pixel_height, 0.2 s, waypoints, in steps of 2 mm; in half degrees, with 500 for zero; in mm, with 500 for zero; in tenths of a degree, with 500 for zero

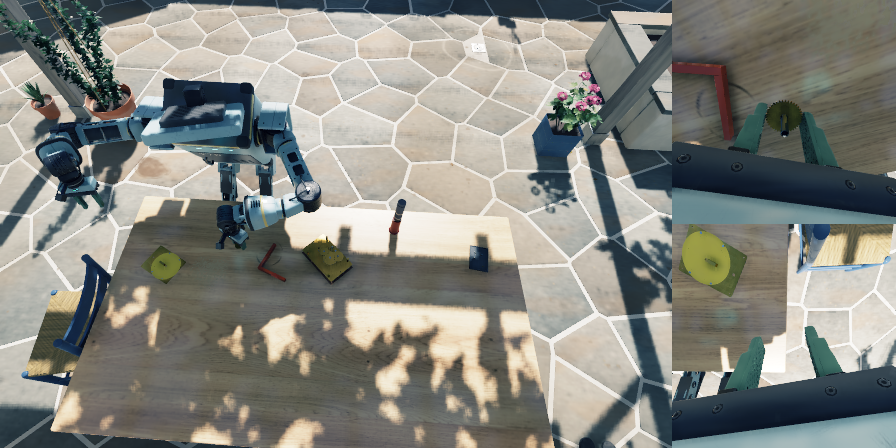R -918 1150 751, 0 99 -13, -99 -3 -17, 47. L -394 1328 676, 0 100 -1, -81 0 58, 39. Base. Camera 2187, 0 86 50, 100 0 0

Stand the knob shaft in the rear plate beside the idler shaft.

R092203519 L249242431499474499490 B500500500
